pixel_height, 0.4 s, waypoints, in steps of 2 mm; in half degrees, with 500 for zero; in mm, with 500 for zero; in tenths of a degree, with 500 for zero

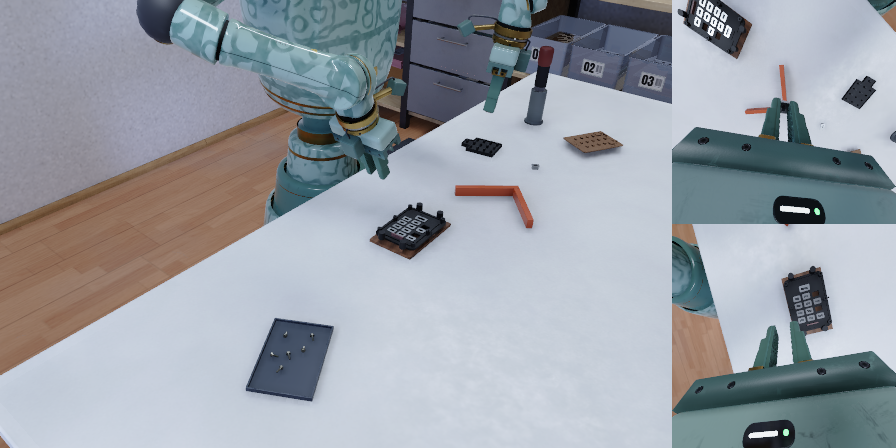R 74 545 997, 28 91 31, 75 0 -66, 18. L 301 486 1151, -15 99 -3, 32 8 94, 11. Base. Camera 1446, 0 55 83, 100 0 0

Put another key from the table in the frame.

R376168450 L474166418492539501495 B500498500
